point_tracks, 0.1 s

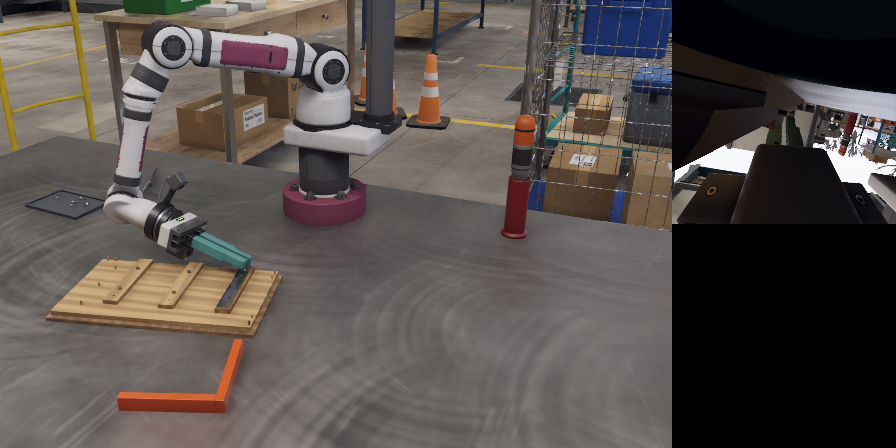R -155 60 1136, 88 39 -27, 39 -26 88, 5. Camera 1318, -1 -91 -41
0: (180.6, 230.8, 1.169)
1: (236.6, 262.0, 1.125)
2: (244.5, 257.2, 1.148)

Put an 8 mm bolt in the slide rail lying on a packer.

0: (180.6, 231.1, 1.169)
1: (236.7, 262.7, 1.126)
2: (244.4, 258.0, 1.148)
